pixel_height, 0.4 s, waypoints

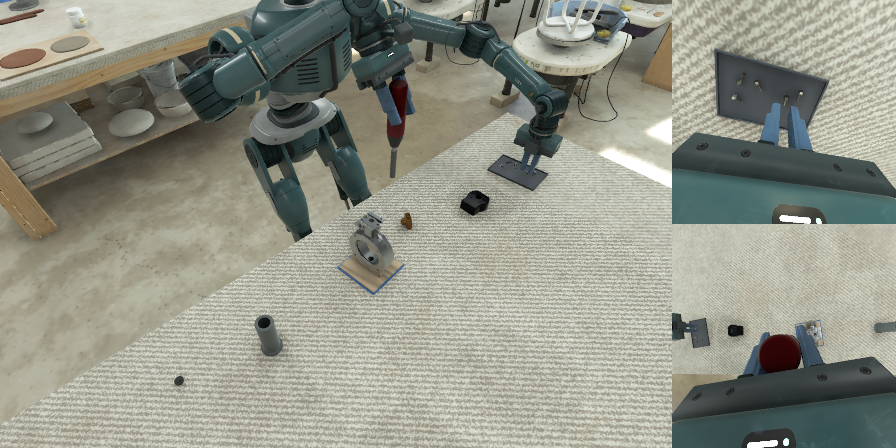R 102 430 687, 37 87 -33, -66 0 -75, 35. L 524 800 956, 0 100 0, 74 1 -68, 12. Base. Camera 836, -4 73 69, 100 5 0

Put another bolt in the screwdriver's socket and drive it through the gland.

R401112406500500500466 L524172015500502499500 B500500500
